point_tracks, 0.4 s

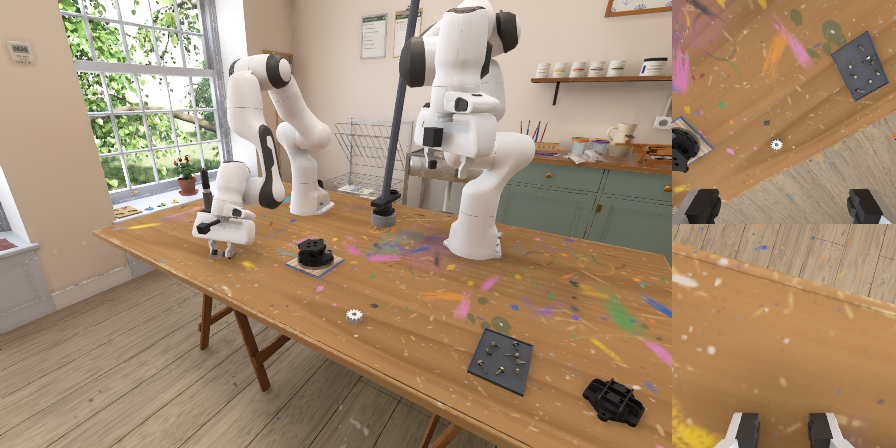R -355 86 991, -14 99 -6, -95 -11 28, 30. L 230 -119 678, 0 93 37, 36 34 -87, 80. Camera 1252, 0 -93 -37
0: (225.2, 212.5, 0.998)
1: (226.2, 252.3, 0.984)
2: (212.3, 250.0, 0.999)
10: (452.4, 105.3, 0.634)
11: (461.3, 171.0, 0.635)
12: (430.0, 161.9, 0.722)

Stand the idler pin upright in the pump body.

0: (224.8, 220.6, 1.003)
1: (226.0, 260.2, 0.982)
2: (211.3, 258.4, 0.992)
